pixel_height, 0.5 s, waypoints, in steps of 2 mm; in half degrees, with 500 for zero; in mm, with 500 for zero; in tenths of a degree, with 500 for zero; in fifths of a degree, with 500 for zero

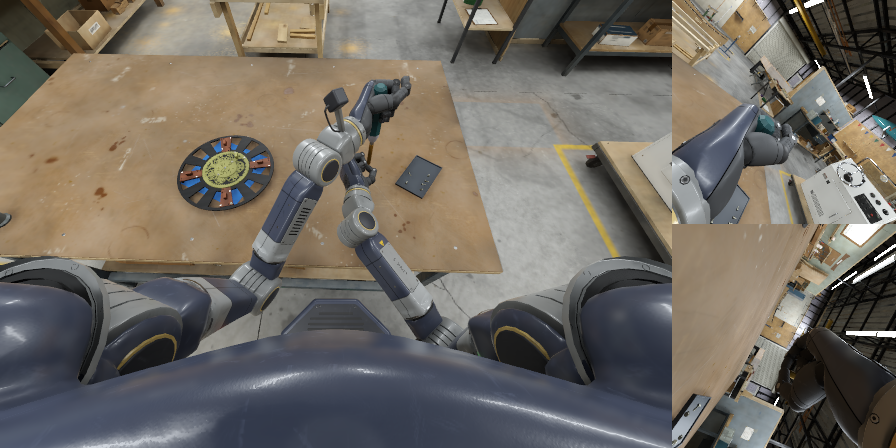R 93 483 422, 65 21 73, -74 0 67, 0, tips 18 41 106, 19 53 107, 6 45 63, -10 43 56, -22 42 51. L 151 283 421, 99 -1 17, 17 10 -98, 0, tips 34 -65 102, 20 -40 66, 5 -39 66, -10 -34 62, -22 -32 59. Base. Head 0 64. Camera 1350, 0 90 44, 100 0 0

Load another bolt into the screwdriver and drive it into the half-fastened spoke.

R368163435501490500500t501513493i503487490m500500500r500500500l501499501 L412094534500500501500t499499498i501493490m500494489r499489492l500492491 B500500500 E499500
